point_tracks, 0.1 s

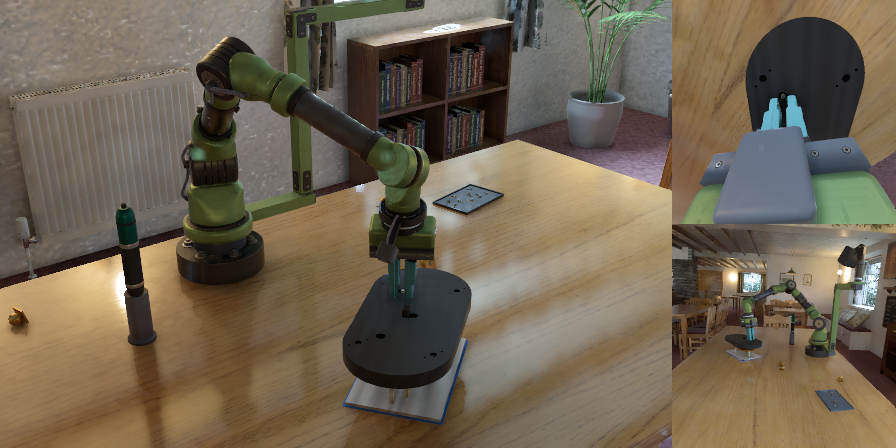R 103 98 1229, 4 81 58, 99 4 -13, 12. Camera 718, -2 -91 -42
0: (401.6, 223.2, 1.160)
1: (391.0, 285.5, 1.232)
2: (411.6, 286.5, 1.227)

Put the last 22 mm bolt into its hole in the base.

0: (401.6, 221.0, 1.157)
1: (390.9, 283.5, 1.229)
2: (411.6, 284.6, 1.225)
